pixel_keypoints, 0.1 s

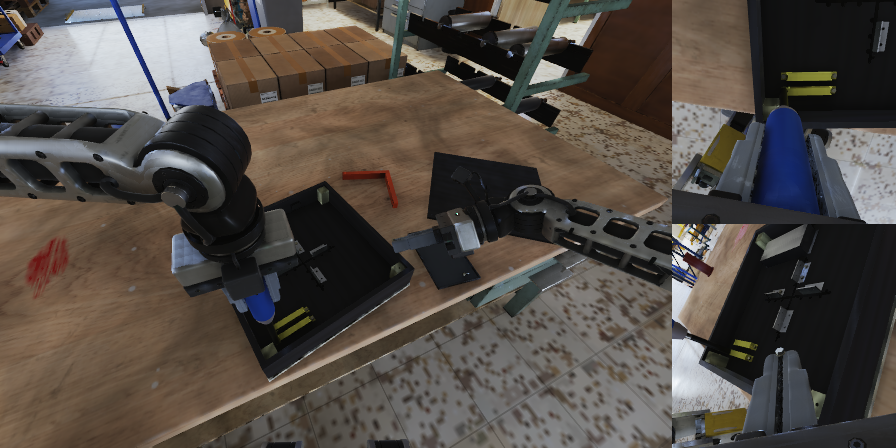R 115 38 509, -90 29 32, 26 -22 94, 2. L -101 92 363, 0 67 74, 94 -26 24, 31. Base. Head -1 48. Camera 1272, 0 -67 -75

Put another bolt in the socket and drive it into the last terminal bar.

R622510511552533494552527482 L397521509430604498414611518 B500500500
